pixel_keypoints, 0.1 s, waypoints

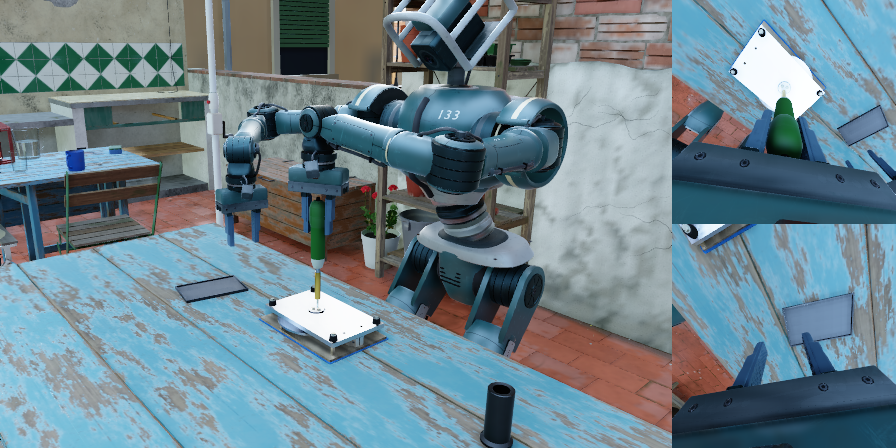R -217 34 1388, -1 96 30, -86 14 -49, 50. L -36 6 1186, -2 96 28, -94 -11 32, 34. Base. Camera 567, 1 -96 -30

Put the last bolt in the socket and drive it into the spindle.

R405446500 L481419502476506498486507507 B500500500
